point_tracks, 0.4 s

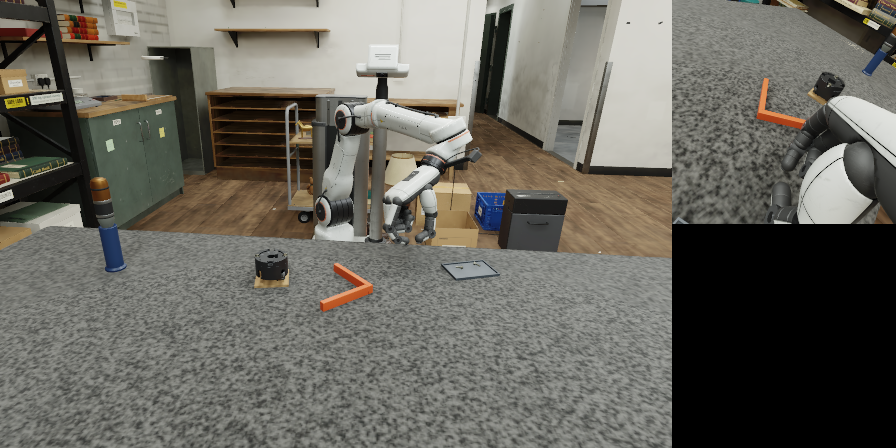R 183 51 1042, 6 99 12, -94 10 -32, 6, tips 24 47 155, 26 86 156, 9 62 106, -14 57 94, -30 56 84. Base. Camera 487, 1 -93 -36
0: (408.8, 194.4, 1.027)
1: (415.4, 243.4, 1.046)
2: (406.1, 244.6, 1.038)
3: (0.024, 0.047, 0.155)
4: (0.026, 0.086, 0.156)
5: (0.009, 0.062, 0.106)
6: (-0.014, 0.057, 0.094)
7: (-0.030, 0.056, 0.084)
base: (0.000, 0.000, 0.000)

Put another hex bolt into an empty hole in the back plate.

0: (437.9, 203.2, 1.055)
1: (447.2, 250.6, 1.069)
2: (439.1, 252.3, 1.058)
4: (0.025, 0.086, 0.156)
5: (0.009, 0.062, 0.105)
6: (-0.014, 0.058, 0.093)
